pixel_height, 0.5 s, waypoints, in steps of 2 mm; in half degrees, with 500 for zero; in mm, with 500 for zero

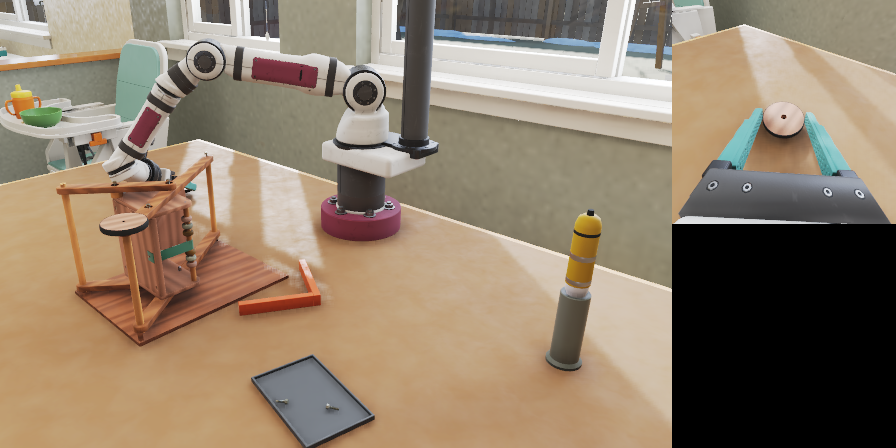R -382 474 1328, 21 47 86, 97 1 -24, 62. Camera 1261, 0 40 92, 100 0 0

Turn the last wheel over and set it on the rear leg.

R168171413509521544497
